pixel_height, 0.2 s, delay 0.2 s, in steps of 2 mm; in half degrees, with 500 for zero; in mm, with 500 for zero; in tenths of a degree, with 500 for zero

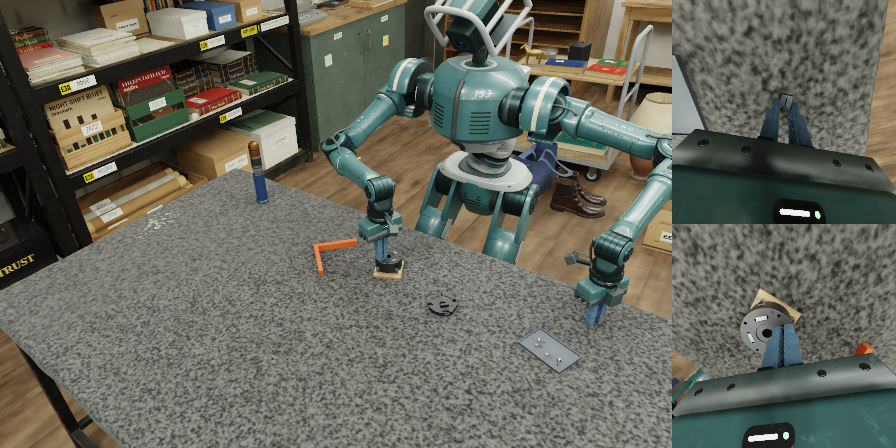R 64 848 1137, 0 100 0, -85 0 -52, 4. L 550 899 903, 0 100 0, 93 0 38, 13. Base. Camera 1671, -4 54 84, 100 7 0

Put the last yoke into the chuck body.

R380251417500500500496 L592318386500500500487 B500500500
